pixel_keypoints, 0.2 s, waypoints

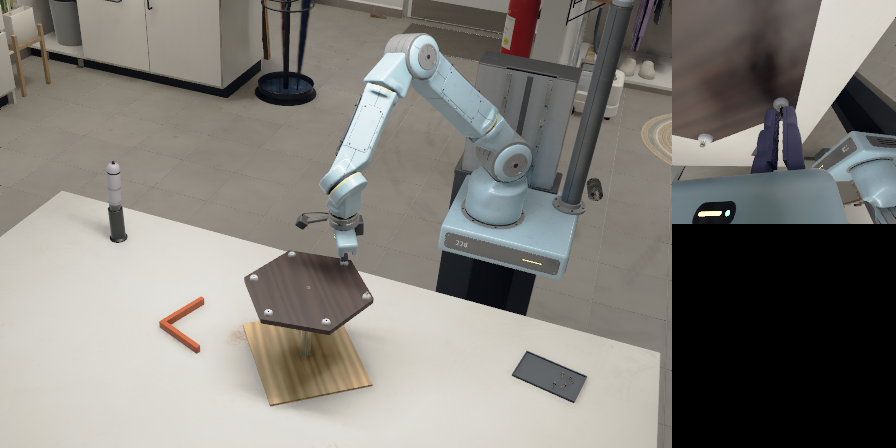R 17 66 1773, 1 78 62, -13 -62 78, 6. Base. Camera 1266, 6 -83 -56

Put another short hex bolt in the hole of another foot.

R504480501507546502506538499 B500501500
